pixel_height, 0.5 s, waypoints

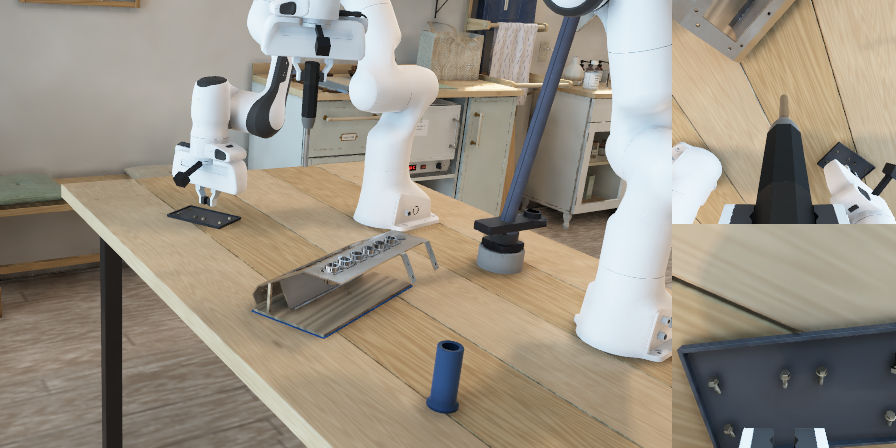R -259 544 1769, 0 100 -1, -85 1 53, 10. L -31 201 1535, 0 100 1, -98 0 -20, 28. Camera 595, 3 31 95, 100 -8 0

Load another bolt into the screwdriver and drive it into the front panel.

R207206033500501500500 L311073395499500501472
